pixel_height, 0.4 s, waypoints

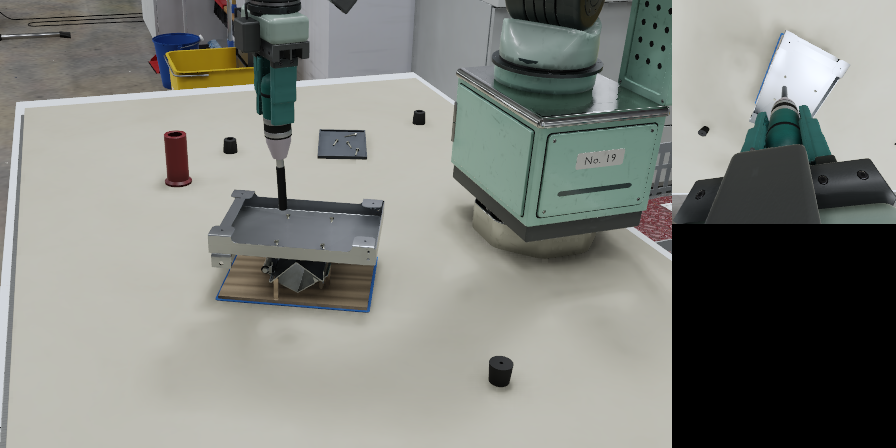R -70 328 971, -1 100 -1, -47 0 88, 35. Camera 591, 1 45 89, 100 -2 0

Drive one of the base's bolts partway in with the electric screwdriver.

R276106261496502501465
